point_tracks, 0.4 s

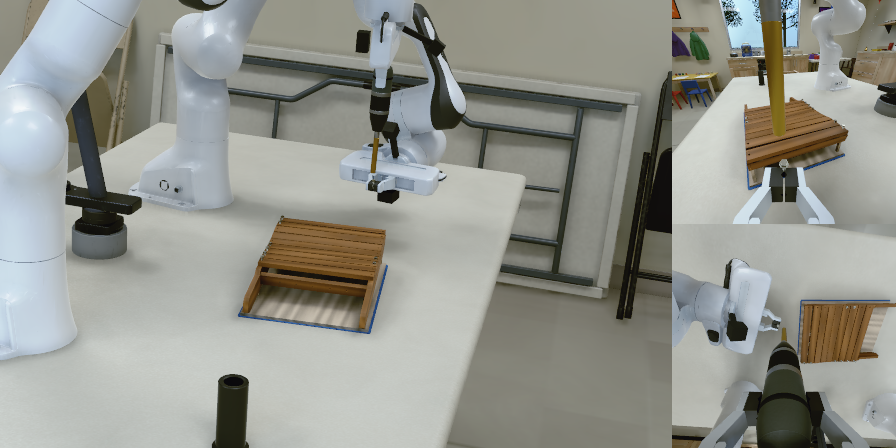R 85 -269 1958, -8 94 34, -14 33 -94, 37. L 76 -74 2053, -46 36 -81, -89 -19 41, 2. Camera 751, 8 -94 -34
0: (387.5, 11.2, 1.918)
1: (382.9, 73.8, 1.985)
2: (379.9, 79.9, 1.932)
10: (399.8, 165.0, 2.150)
11: (369.4, 183.8, 2.057)
12: (379.5, 185.8, 2.048)

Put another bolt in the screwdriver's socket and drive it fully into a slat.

0: (386.7, 14.2, 1.928)
1: (381.4, 78.1, 1.979)
2: (380.3, 80.5, 1.959)
10: (398.1, 166.8, 2.148)
11: (368.3, 184.2, 2.053)
12: (377.7, 186.3, 2.045)
